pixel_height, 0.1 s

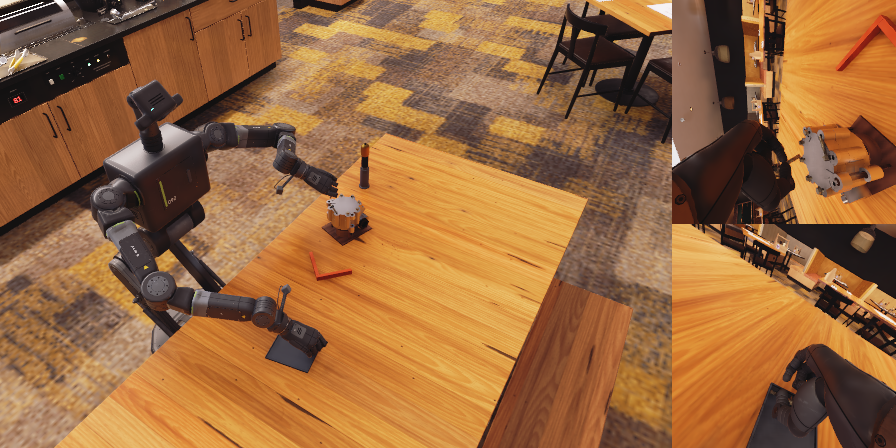R -96 1353 912, 17 97 15, 92 -11 -38, 4, tips 18 33 106, 18 61 108, 6 43 74, -10 40 65, -22 39 60. L -28 1171 1455, 56 70 44, -66 5 75, 0, tips 19 -37 107, 19 -53 108, 6 -45 63, -10 -42 56, -22 -42 51. Base. Camera 1383, -1 67 74, 100 2 0

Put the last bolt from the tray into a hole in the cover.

R312345030500500500501t500500500m499500500r500500500l500500500 L335188190506491500500t501496498i500504497m500500500r500500500l500500500 B500500500
